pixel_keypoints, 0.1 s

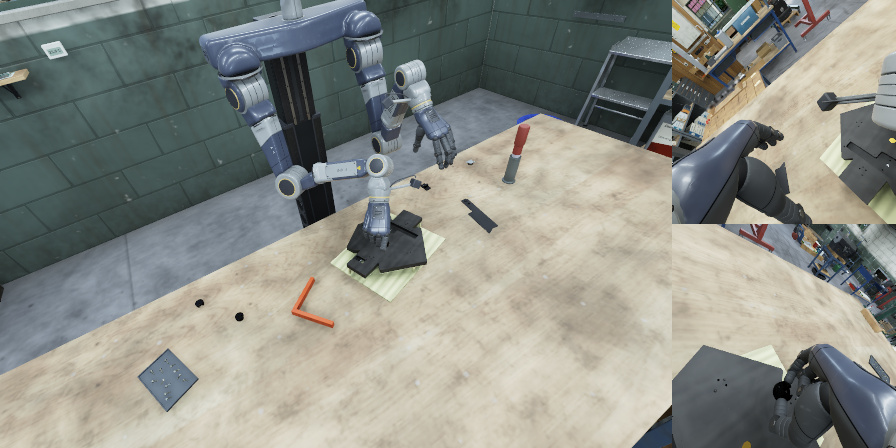R 145 63 979, 13 71 69, -18 70 -69, 11, tips 18 29 106, 18 64 108, 6 45 65, -10 42 57, -21 41 52. L 279 -202 970, 13 72 68, -50 -55 67, 96, tips 15 12 123, 21 -106 124, 4 -106 125, -13 -107 122, -28 -104 102. Base. Camera 829, -12 -72 -68

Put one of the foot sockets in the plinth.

R561484501562524497561531505t500503499i501495498m500500500r500500500l501499501 L594342500578387500605411500
